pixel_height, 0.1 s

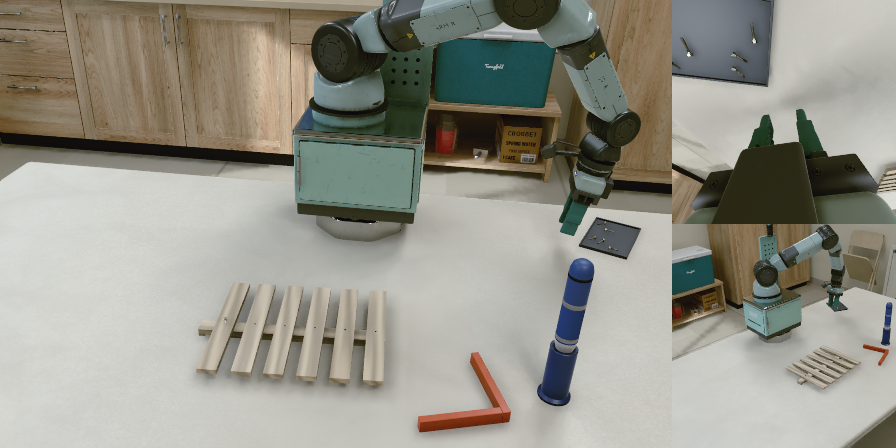R 482 623 1169, -18 98 4, -24 -1 -97, 35. Camera 682, 1 47 88, 100 -1 0

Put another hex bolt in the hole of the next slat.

R585218054498502490500
